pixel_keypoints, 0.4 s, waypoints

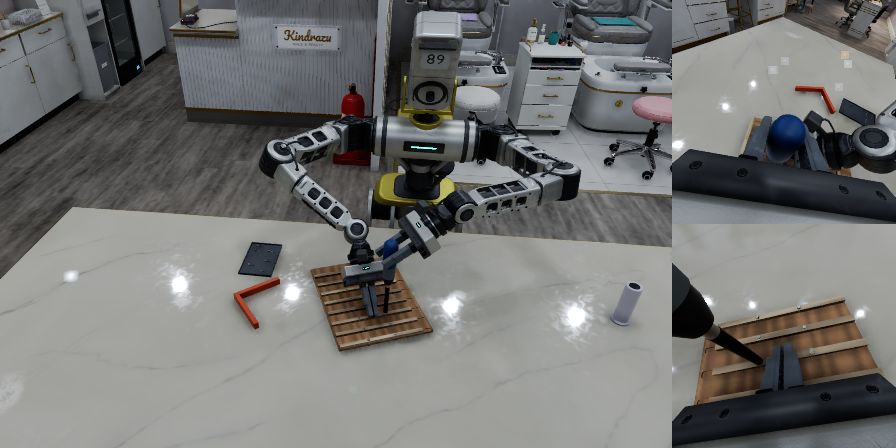R 91 219 1288, 19 96 -21, -96 14 -22, 2. L 113 77 1194, -82 56 10, -27 -55 79, 34. Base. Camera 940, 0 -82 -57

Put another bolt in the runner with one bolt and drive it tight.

R526561502540628503529631502 L589508501545546491548554513 B500500500
